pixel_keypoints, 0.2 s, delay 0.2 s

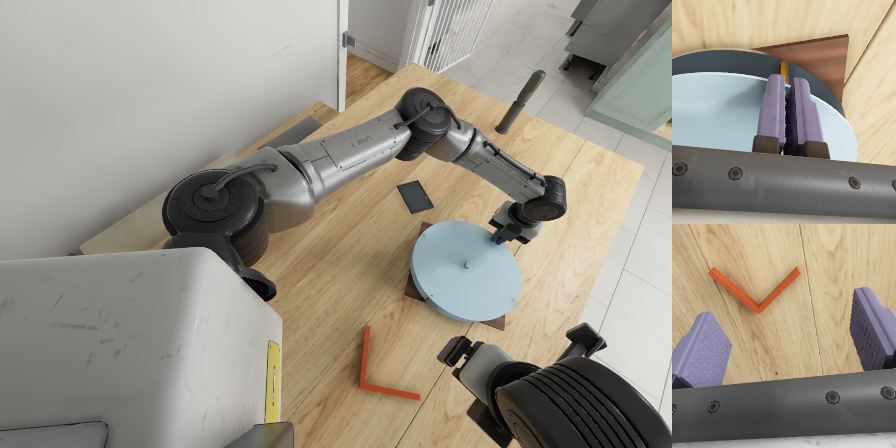R 199 214 350, 13 38 92, 70 62 -35, 94. L 440 33 694, 1 50 87, 76 56 -33, 5. Base. Camera 684, 0 -50 -87

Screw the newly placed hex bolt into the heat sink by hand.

R694767501 L689481500661521500660513500 B500500500
